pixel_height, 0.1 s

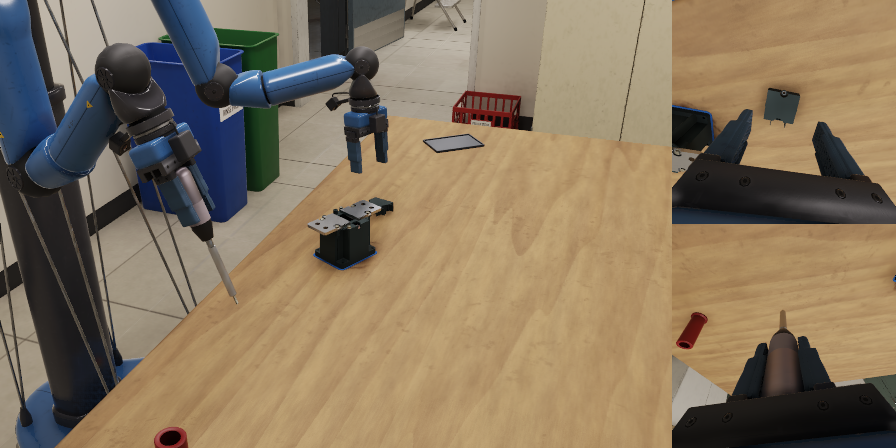R -215 465 946, 38 91 -14, 35 -1 94, 35. L 67 623 1507, 8 99 -8, 71 0 70, 75. Base. Camera 737, -1 46 89, 100 2 0

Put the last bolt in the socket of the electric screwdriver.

R195209274500500500492 L368161114500500500500
